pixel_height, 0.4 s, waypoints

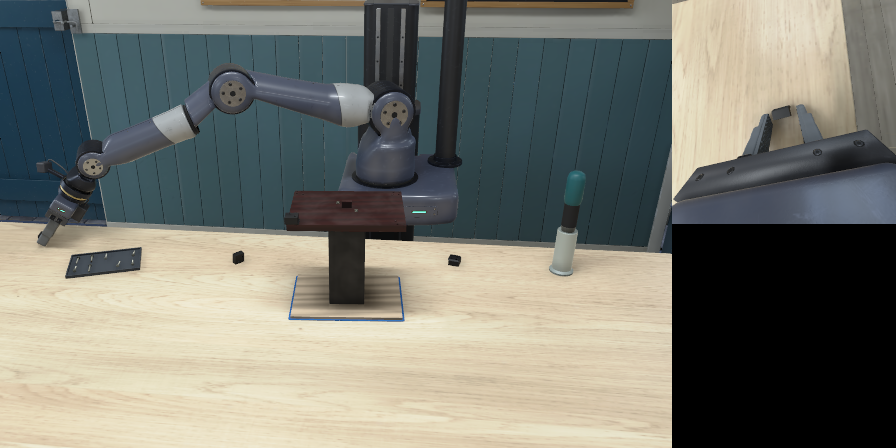R -667 633 1278, -60 80 -6, -10 0 100, 38. Base. Camera 649, 0 43 90, 100 1 0

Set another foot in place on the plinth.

R046234017500500500462 B500500500
